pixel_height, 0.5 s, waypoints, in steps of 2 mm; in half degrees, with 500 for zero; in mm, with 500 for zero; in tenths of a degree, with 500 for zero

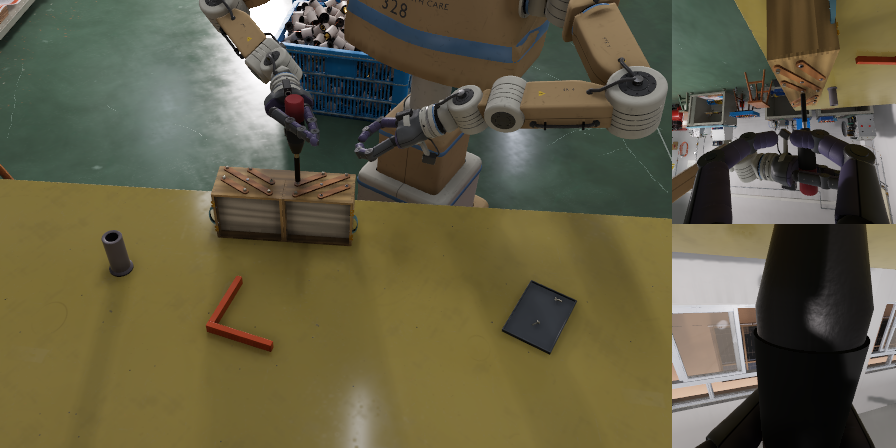R -62 724 957, 17 -1 -99, 98 -3 17, 0, tips 0 24 142, 0 31 157. L 52 801 1044, -84 50 21, -25 0 -97, 12, tips 0 14 130, 0 -14 131. Base. Camera 1781, 1 70 71, 100 -1 0

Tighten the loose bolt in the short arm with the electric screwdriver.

R295139526500500500500t514533466i486438477 L356143490500500500499t500499500i500499500 B500500500
